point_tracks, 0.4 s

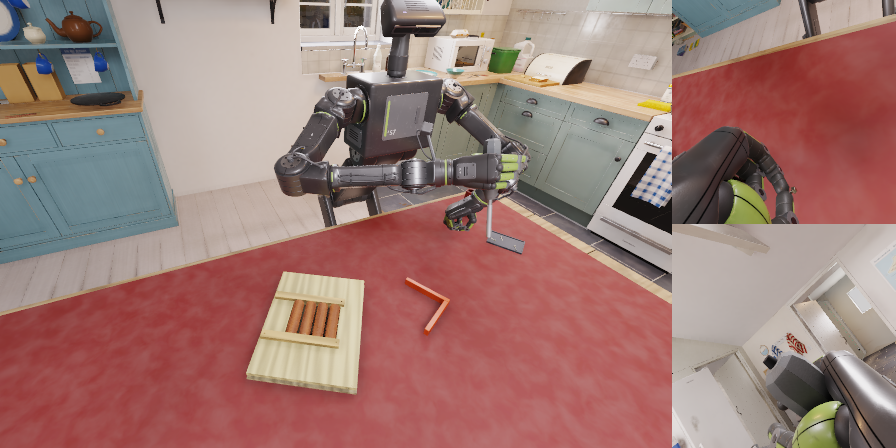R 400 -143 704, 94 -14 29, 32 17 -93, 2, tips 15 38 122, 17 68 124, 6 43 77, -10 38 74, -22 36 71. L 392 26 1009, 14 86 49, 90 10 -43, 0, tips 19 -41 106, 19 -53 108, 7 -44 63, -10 -43 56, -22 -42 51. Base. Camera 681, 3 -81 -58
0: (469.6, 164.0, 0.669)
1: (509.3, 159.3, 0.715)
2: (517.5, 159.1, 0.694)
3: (0.015, 0.038, 0.122)
4: (0.017, 0.068, 0.124)
5: (0.006, 0.043, 0.077)
6: (-0.010, 0.038, 0.074)
7: (-0.022, 0.036, 0.071)
10: (459.2, 197.4, 0.950)
11: (460.3, 231.3, 1.005)
12: (453.7, 230.6, 1.014)
13: (0.019, -0.041, 0.106)
14: (0.019, -0.053, 0.108)
15: (0.007, -0.044, 0.063)
16: (-0.010, -0.043, 0.056)
17: (-0.022, -0.042, 0.051)
base: (0.000, 0.000, 0.000)

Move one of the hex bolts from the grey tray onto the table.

0: (469.8, 163.1, 0.644)
1: (511.3, 161.2, 0.689)
2: (519.4, 160.5, 0.670)
3: (0.016, 0.044, 0.121)
4: (0.016, 0.068, 0.124)
5: (0.006, 0.042, 0.073)
6: (-0.010, 0.041, 0.065)
7: (-0.021, 0.039, 0.060)
10: (427.0, 196.1, 0.927)
11: (433.4, 230.1, 0.981)
12: (426.8, 230.8, 0.986)
13: (0.017, -0.048, 0.101)
14: (0.021, -0.045, 0.103)
15: (0.007, -0.044, 0.064)
16: (-0.010, -0.043, 0.057)
